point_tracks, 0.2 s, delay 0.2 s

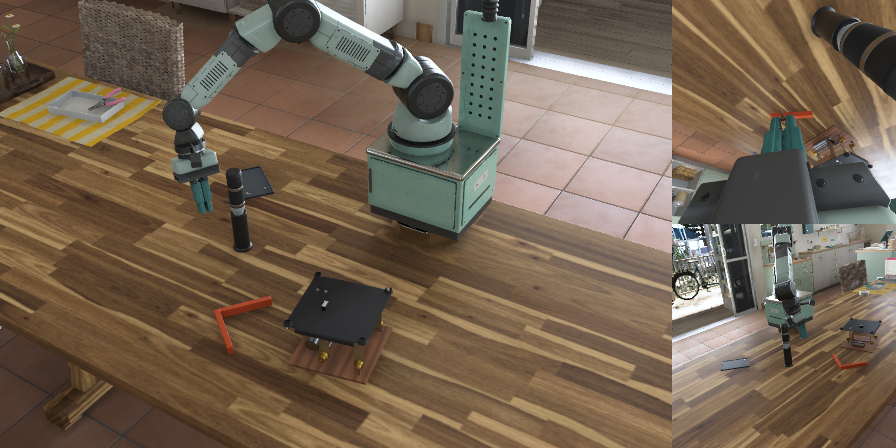R -299 -40 1924, 17 92 34, 88 -30 37, 6. Camera 1263, -4 -81 -58
0: (191.8, 155.4, 1.883)
1: (198.3, 207.1, 1.919)
2: (209.1, 203.8, 1.929)

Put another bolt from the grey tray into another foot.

0: (195.3, 178.3, 1.821)
1: (211.8, 230.9, 1.844)
2: (219.4, 227.1, 1.855)
